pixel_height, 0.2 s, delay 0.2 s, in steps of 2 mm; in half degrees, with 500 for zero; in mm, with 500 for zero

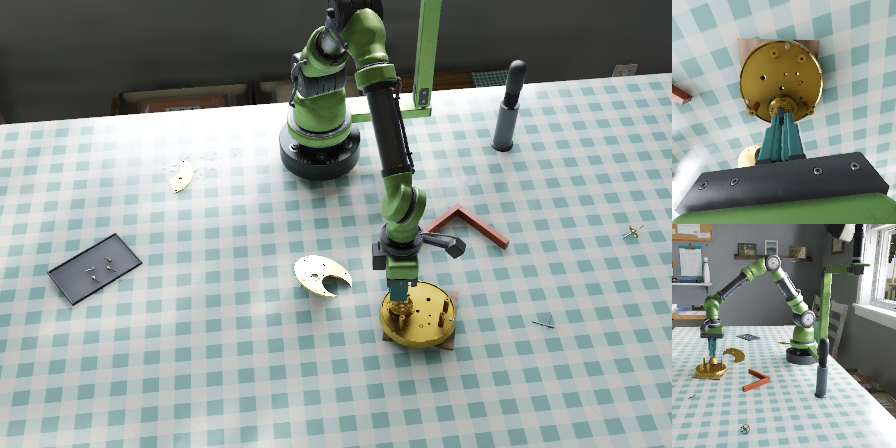R 101 1136 814, 1 100 -2, 3 -2 -100, 5. Camera 1974, 0 76 65, 100 0 0

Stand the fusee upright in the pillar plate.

R397291419500500501496
